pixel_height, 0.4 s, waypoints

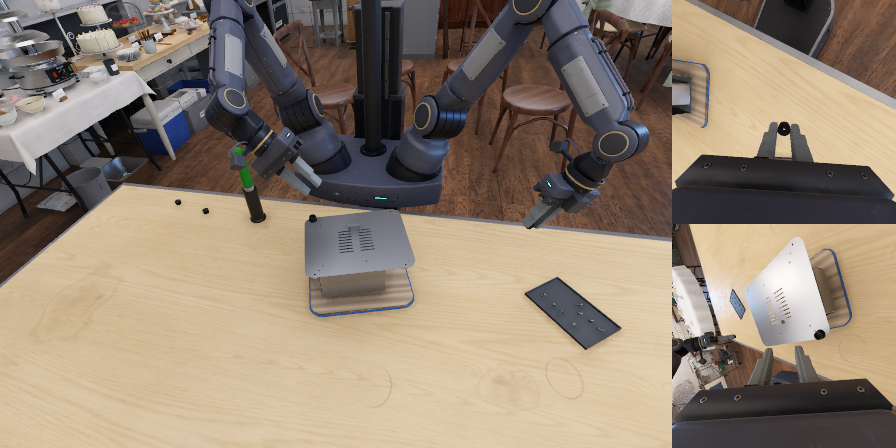R -94 432 620, 65 74 -17, -72 67 20, 30. L 399 551 588, -38 92 10, 92 36 16, 18. Camera 657, -6 66 75, 100 8 0

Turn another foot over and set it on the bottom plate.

R306164270485500446500 L494207146523474525494
